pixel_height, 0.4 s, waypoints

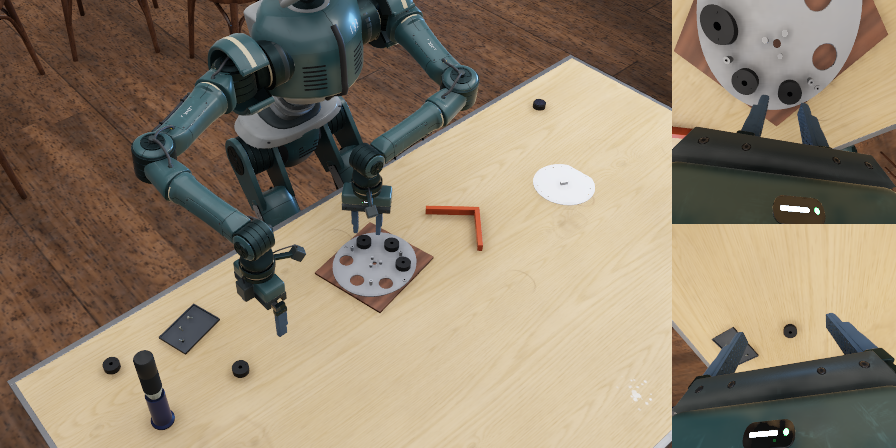R -176 1292 1043, 0 100 0, 63 0 -77, 110. L 41 1375 1358, 1 100 0, -99 1 14, 42. Base. Camera 1432, -2 71 71, 100 2 0

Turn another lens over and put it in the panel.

R263311141 L406192070500497500522 B500500500
